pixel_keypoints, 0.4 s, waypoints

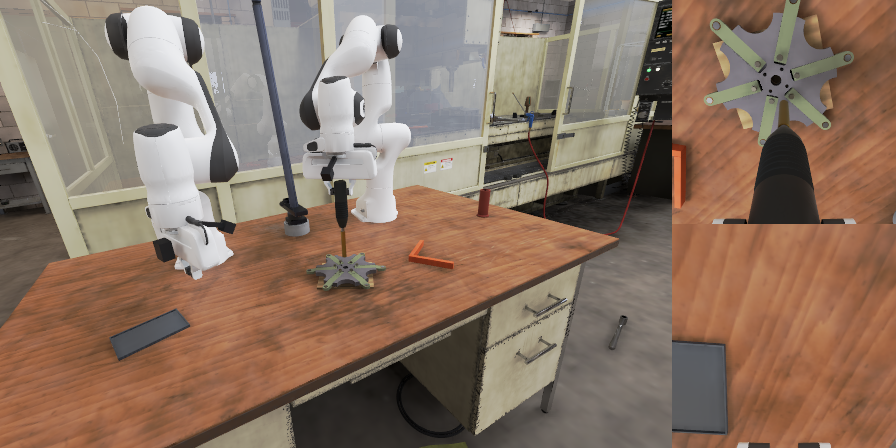R -295 95 657, 7 93 35, 74 19 -65, 13. L 12 -92 879, 6 93 35, -95 -5 32, 35. Camera 473, -6 -93 -35

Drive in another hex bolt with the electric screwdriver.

R343486500 L497383503492449501508450505
